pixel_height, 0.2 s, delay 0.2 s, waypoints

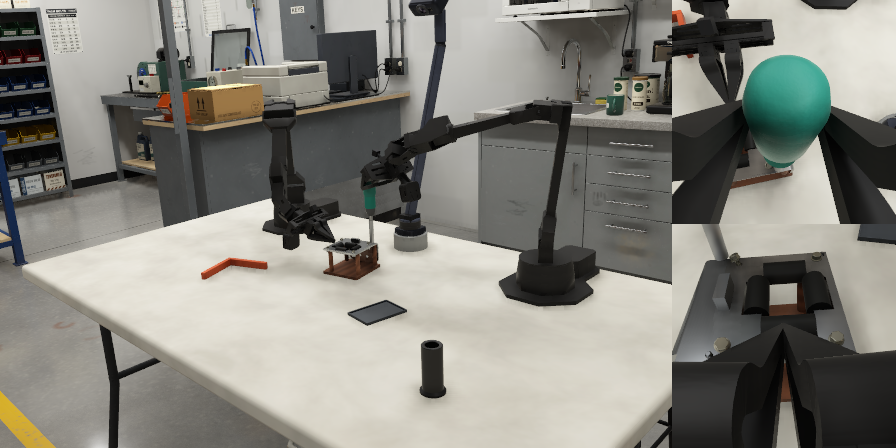R -47 548 1717, 71 47 -53, -60 0 -80, 0. L 63 400 1699, -50 63 60, 77 0 64, 34. Camera 632, -2 28 96, 100 6 0

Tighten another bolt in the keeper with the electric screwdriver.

R330239084499499500500 L367186232500500500490
